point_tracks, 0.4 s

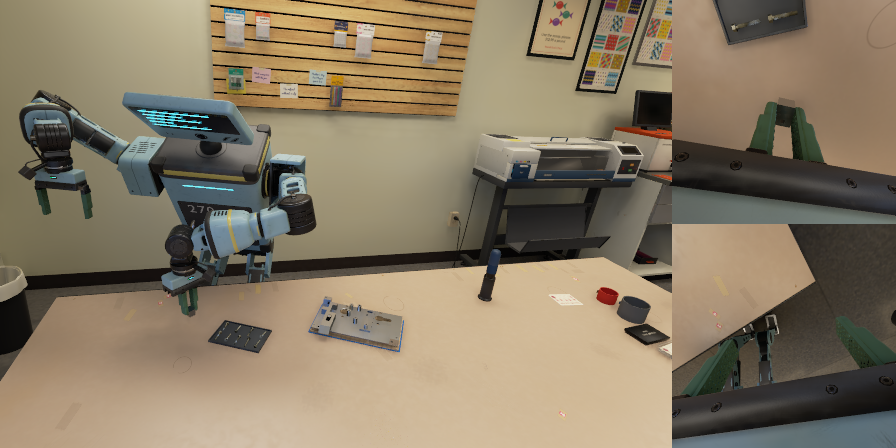R -752 -34 1094, -8 92 38, -99 -10 3, 110. L -411 235 1096, -5 92 40, -61 29 -74, 18. Base. Camera 731, 7 -92 -38
0: (58.1, 169.2, 1.048)
1: (89.0, 213.1, 1.092)
2: (43.9, 208.8, 1.096)
10: (184.0, 269.6, 1.048)
11: (182.5, 309.8, 1.082)
12: (194.4, 303.8, 1.110)
base: (0.000, 0.000, 0.000)

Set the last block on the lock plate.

0: (58.1, 169.3, 1.048)
1: (89.0, 213.2, 1.092)
2: (43.9, 208.8, 1.096)
10: (201.3, 267.1, 1.045)
11: (201.9, 307.4, 1.080)
12: (207.1, 301.2, 1.107)
